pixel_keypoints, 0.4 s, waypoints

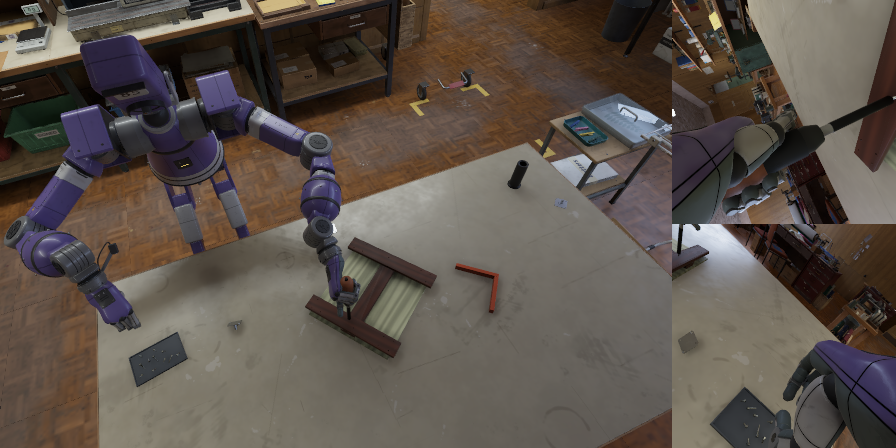R -534 252 1037, 4 61 79, 66 58 -48, 5, tips 17 33 107, 18 62 108, 6 44 74, -10 41 66. L 79 200 1024, 89 46 0, 41 -79 46, 0, tips 65 -96 78, 22 -31 75, 5 -27 68, -11 -27 64. Base. Camera 1119, -5 -61 -79

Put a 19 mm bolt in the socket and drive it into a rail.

R277610500298636498300643502t500500500i500500500m500500500r500500500 L488583505530610506527620506t499501501i500500495m500498494r500498495 B500500500
